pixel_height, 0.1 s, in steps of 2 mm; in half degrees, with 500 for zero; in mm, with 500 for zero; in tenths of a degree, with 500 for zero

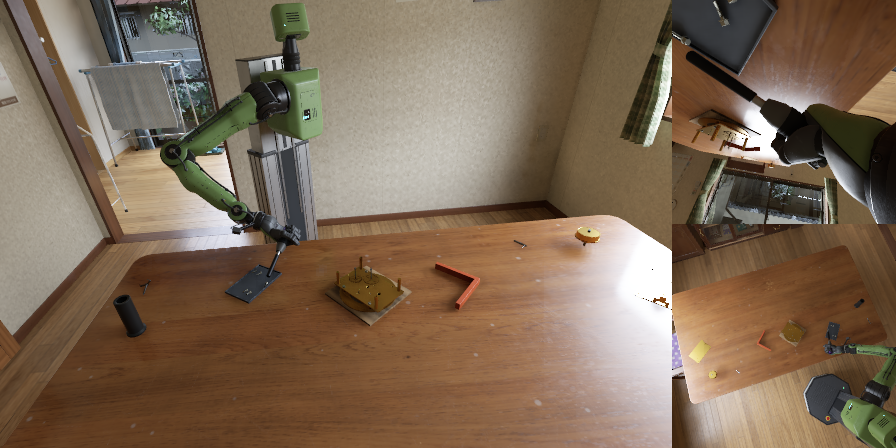R -147 591 946, 89 -25 -38, 33 93 18, 0, tips 35 65 102, 20 38 68, 5 36 68, -9 33 62. Base. Camera 1440, -3 51 86, 100 6 0

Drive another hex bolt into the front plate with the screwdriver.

R298235423497506486500t499503498i501508487m500507490r499510492 B500500500
